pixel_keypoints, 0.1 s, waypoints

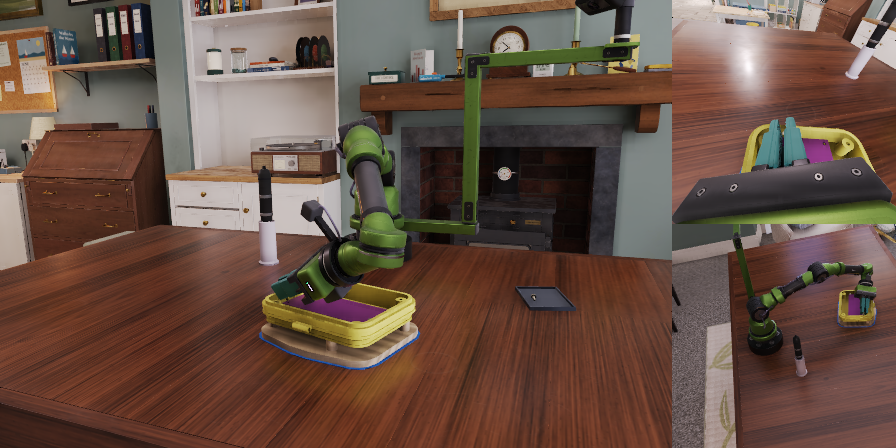R -82 101 860, -66 32 68, 52 -46 72, 9. Camera 343, -2 -98 -20

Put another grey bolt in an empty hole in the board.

R497564501444599503453588499
